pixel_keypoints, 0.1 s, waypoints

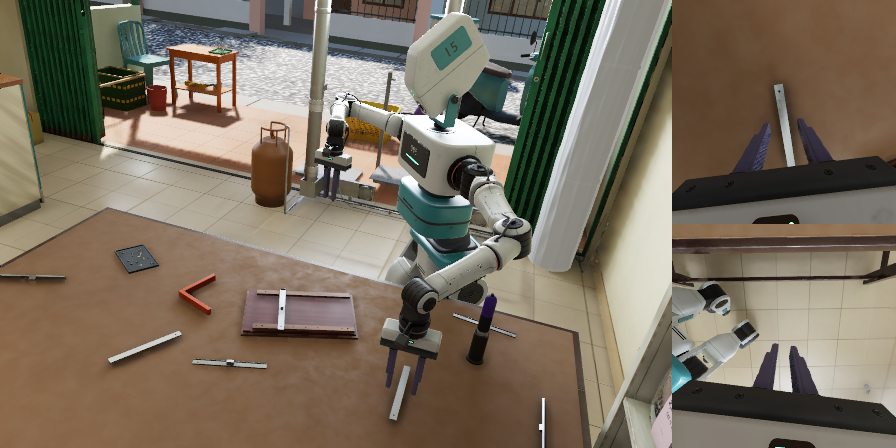R -23 -106 1921, -9 88 47, -87 -30 38, 21. L 157 382 1236, -9 88 47, -95 -22 23, 50. Base. Camera 1703, 9 -88 -46

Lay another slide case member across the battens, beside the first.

R496411500 L570693496549745495575757496 B500500500
